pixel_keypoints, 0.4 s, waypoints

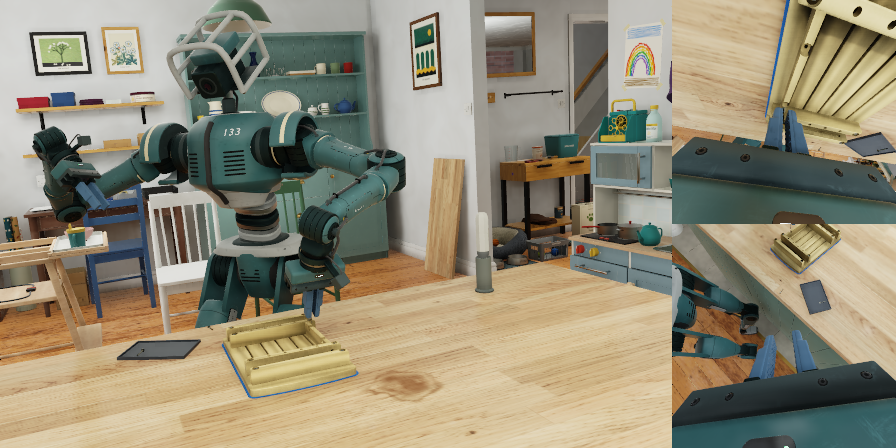R -575 -49 1455, 64 75 -13, -24 3 -97, 24. L -50 178 1228, -8 84 53, -93 13 -35, 6. Base. Camera 447, -8 -98 -16

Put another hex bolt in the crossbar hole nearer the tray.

R236414500 L479558500470630501479627499 B500500500
